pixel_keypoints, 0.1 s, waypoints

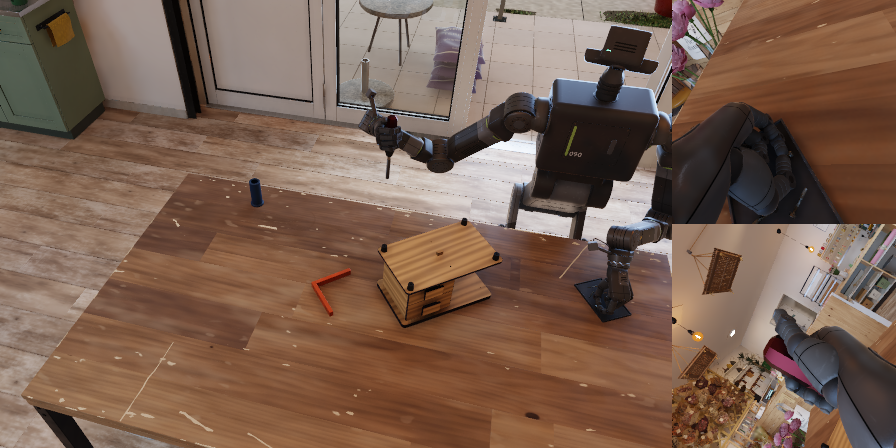R 205 -268 1574, 79 14 -60, -59 44 -67, 0, tips 64 97 78, 21 40 86, 5 32 74, -10 30 69, -28 42 75. L 784 252 1630, -27 73 63, -14 -68 72, 0, tips 18 -42 104, 20 -54 106, 6 -45 63, -10 -43 56, -22 -42 51. Base. Camera 2065, -1 -73 -69

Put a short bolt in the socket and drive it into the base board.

R535358499571359499568362499t500498502i500499496m499501494r500501496l500500498 L785580494759616494763624494t502489493i502512493m500500500r500500500l501500500 B500500500
